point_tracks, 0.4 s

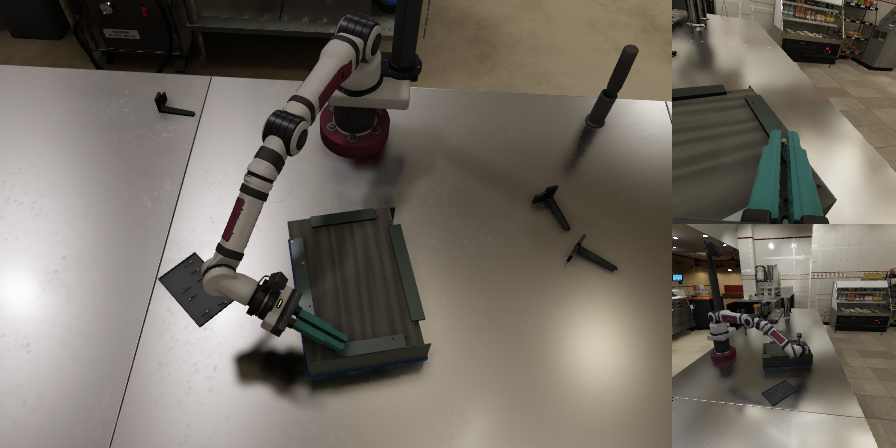R 5 212 1063, 87 49 7, -37 75 -55, 6. Camera 1108, 0 -54 -84
0: (279.5, 308.5, 1.054)
1: (340.4, 334.4, 1.070)
2: (335.1, 346.6, 1.056)

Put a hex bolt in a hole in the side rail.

0: (279.8, 308.8, 1.054)
1: (342.0, 331.2, 1.076)
2: (333.6, 350.5, 1.053)
